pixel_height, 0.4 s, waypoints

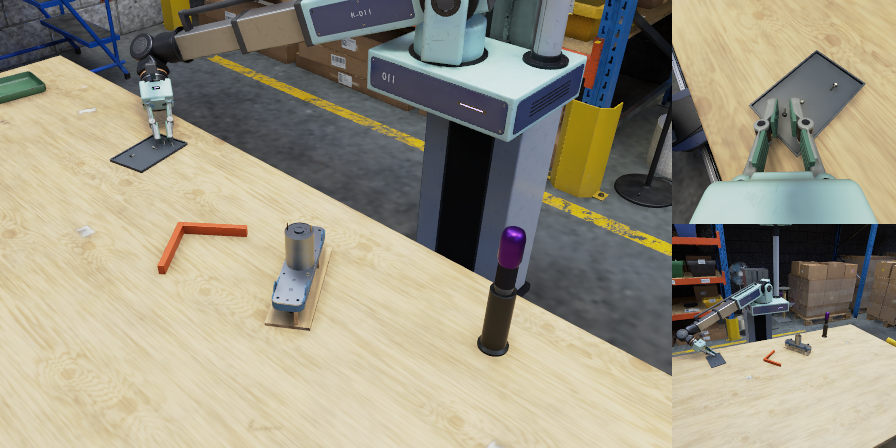R -394 729 1369, 23 56 -80, -96 -1 -28, 14. Base. Camera 753, 0 58 81, 100 0 0

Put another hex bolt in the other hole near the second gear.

R162135021
